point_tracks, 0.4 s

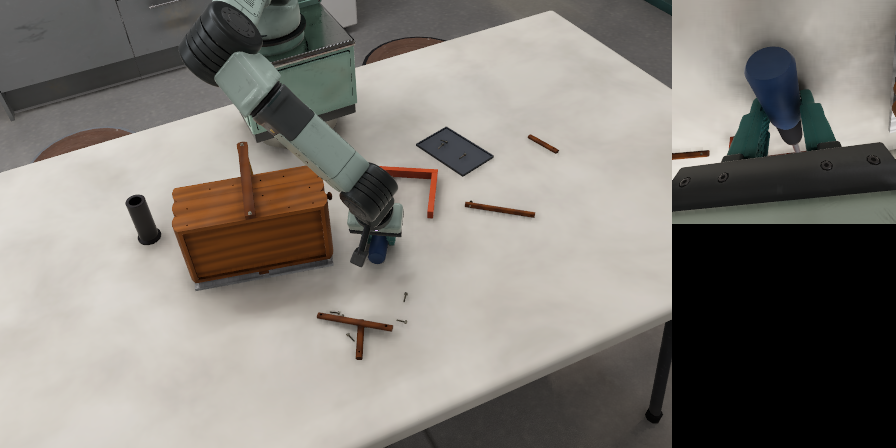R 86 23 1246, 15 34 93, -98 -7 18, 34. Camera 920, -8 -71 -70
0: (373.7, 213.2, 1.134)
1: (393.4, 236.0, 1.241)
2: (365.6, 233.9, 1.251)

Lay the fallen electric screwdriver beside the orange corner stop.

0: (373.6, 213.1, 1.134)
1: (397.2, 236.3, 1.239)
2: (361.7, 233.5, 1.252)
